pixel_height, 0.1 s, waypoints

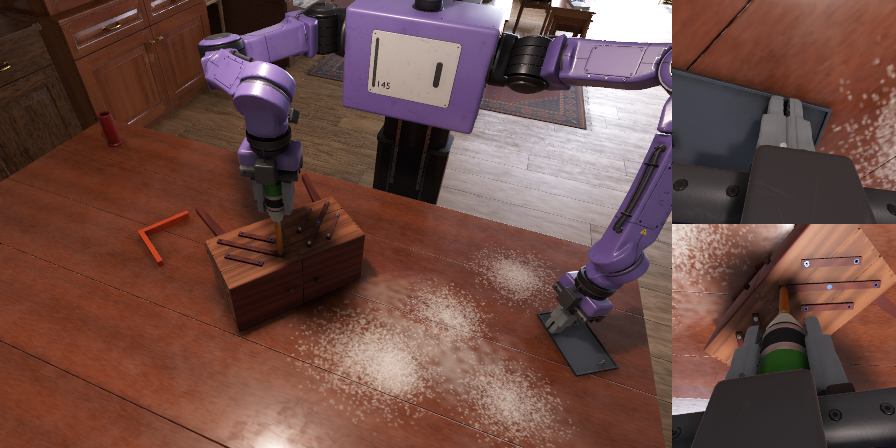R -94 495 570, 0 100 0, -99 0 12, 37. L 494 767 506, -20 98 -5, -28 0 96, 4. Base. Camera 785, 2 69 73, 100 -3 0

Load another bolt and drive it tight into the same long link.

R275204290500500501490 L558324018500500500503 B500500500
